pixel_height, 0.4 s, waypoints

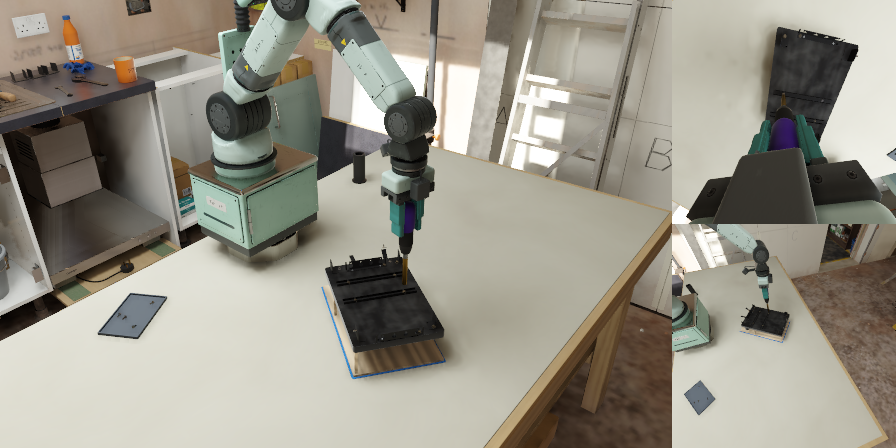R 122 594 1021, 0 100 1, -83 0 -55, 34. Camera 838, -2 50 87, 100 3 0

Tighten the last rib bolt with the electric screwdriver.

R405232227500500500490
